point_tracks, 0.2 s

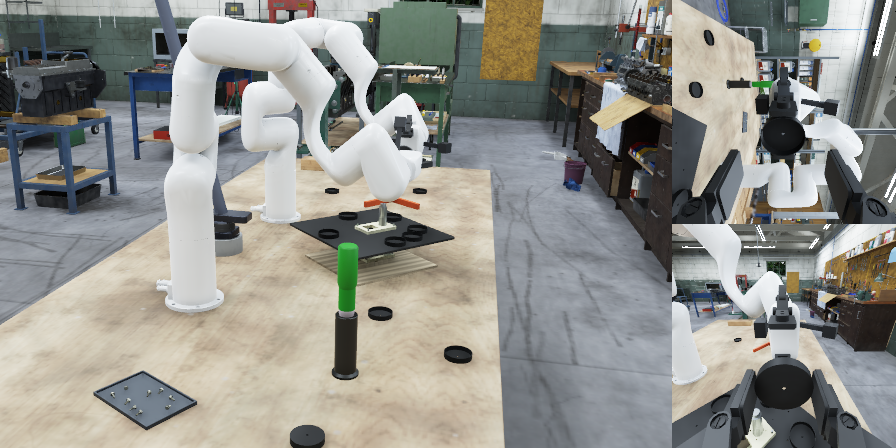R 156 -154 1555, 21 -28 94, 98 8 -19, 51. L 170 -177 1626, -20 29 -94, 2 -95 -30, 75. Camera 596, 2 -96 -29
0: (395.2, 167.4, 1.442)
1: (386.5, 156.2, 1.562)
2: (416.7, 158.0, 1.548)
10: (409.2, 142.2, 1.738)
11: (405.3, 131.5, 1.612)
12: (403.4, 169.8, 1.640)

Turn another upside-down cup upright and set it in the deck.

0: (395.2, 167.4, 1.442)
1: (388.5, 156.3, 1.561)
2: (414.7, 157.9, 1.549)
10: (408.4, 143.9, 1.719)
11: (404.2, 135.6, 1.594)
12: (402.6, 169.7, 1.619)
